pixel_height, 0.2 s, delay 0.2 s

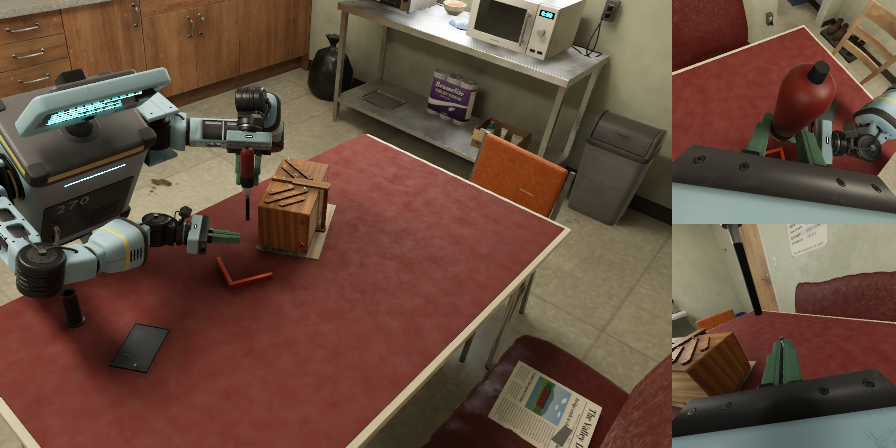R -186 965 1229, 99 10 8, 8 0 -100, 2. L -156 793 1248, 3 72 -70, -100 0 -5, 33. Base. Camera 1174, 5 59 81, 100 -8 0

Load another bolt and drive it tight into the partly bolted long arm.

R235237208500500500498 L237189360495498499490
